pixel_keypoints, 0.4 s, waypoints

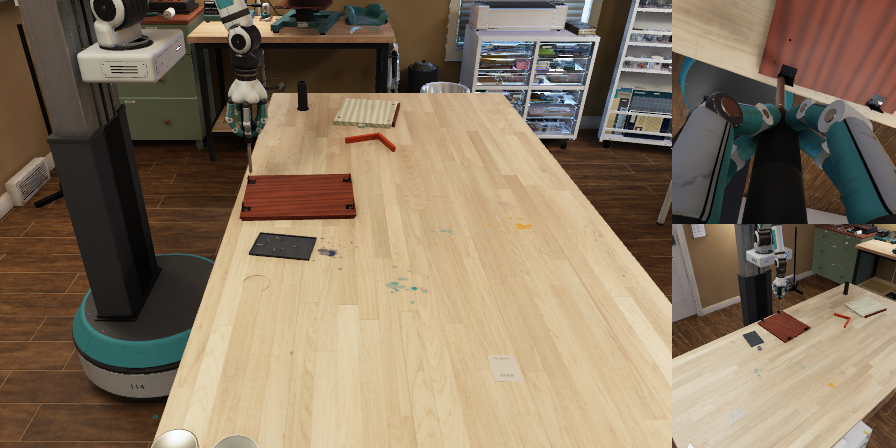R -244 -263 1553, -3 86 51, -56 41 -72, 24, tips 0 -18 145, 15 -4 146, 10 14 146, -14 20 146, -24 -7 146. Base. Camera 1505, 0 -86 -52

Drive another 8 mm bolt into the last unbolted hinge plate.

R412300501417360498411365505t499528480i479503488m479476478r516464471l539514467 B500500500
